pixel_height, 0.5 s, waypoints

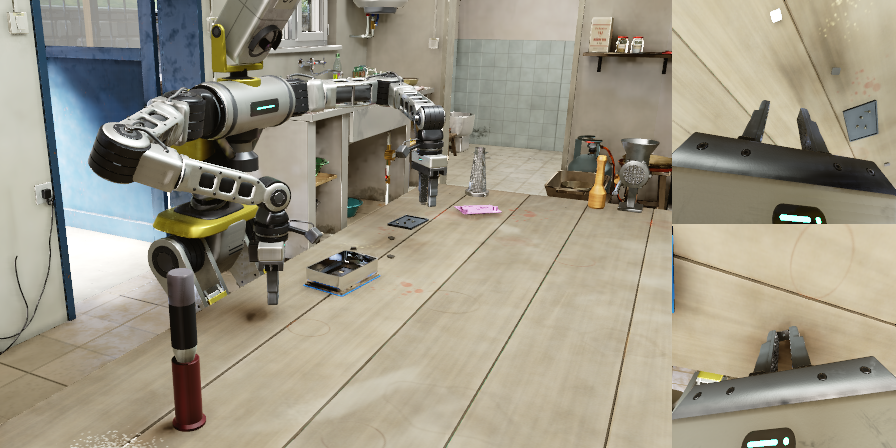R -121 513 1213, 0 100 -1, 4 -1 -100, 17. L 238 421 1633, 1 100 -1, -31 1 95, 40. Base. Camera 553, 0 29 96, 100 -1 0

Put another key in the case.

R309267070500448500491 L427199132500501500500 B500500500
